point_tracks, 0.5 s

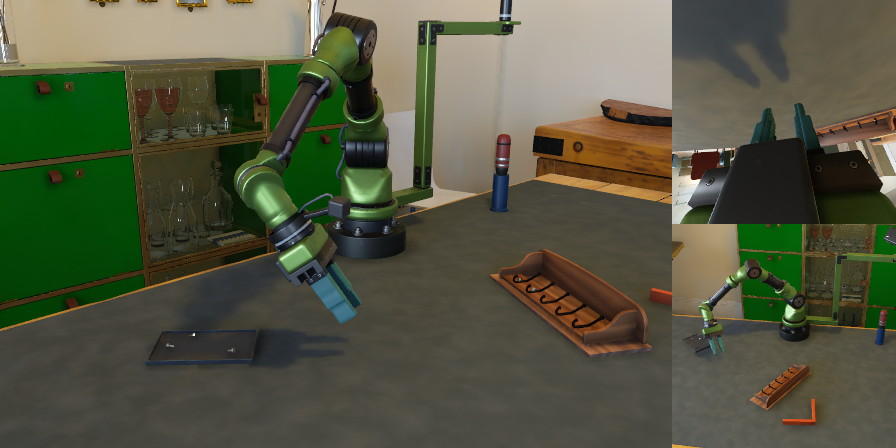R 16 121 936, 58 81 13, 21 -30 93, 28. Camera 443, 0 -96 -29
0: (298.2, 239.7, 0.920)
1: (342.9, 312.8, 0.914)
2: (349.2, 299.0, 0.958)

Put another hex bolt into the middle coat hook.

0: (241.1, 236.7, 0.905)
1: (263.2, 320.5, 0.903)
2: (277.3, 307.7, 0.944)
